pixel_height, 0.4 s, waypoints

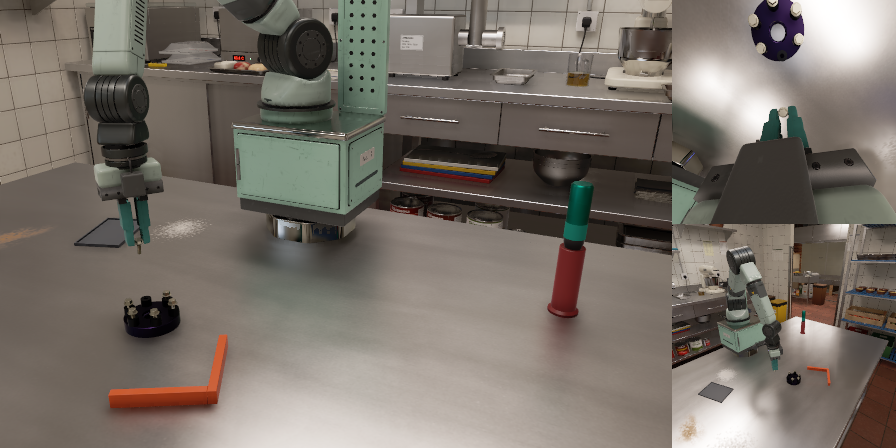R -327 372 904, 3 100 -3, -88 1 -47, 13. Camera 480, 0 36 93, 100 0 0

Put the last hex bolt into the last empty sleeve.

R139262084467500482487
